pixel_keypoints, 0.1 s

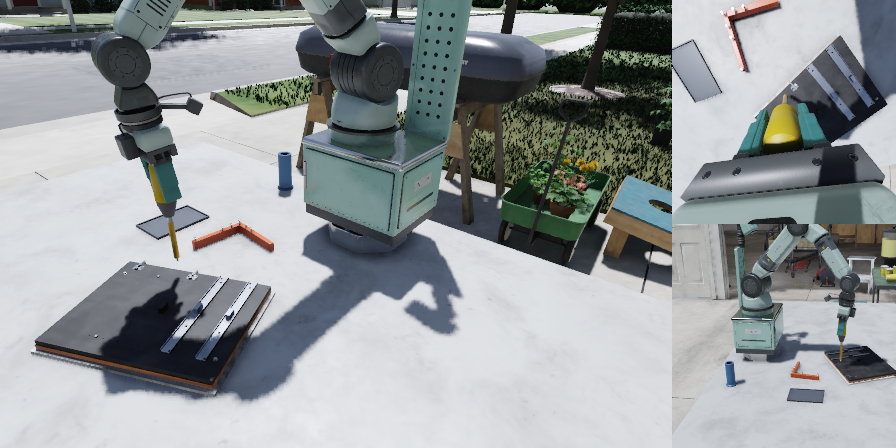R -304 -61 757, 7 82 57, 68 37 -63, 40. Camera 527, 3 -88 -48

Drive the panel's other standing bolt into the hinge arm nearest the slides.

R319361495334450492347463500
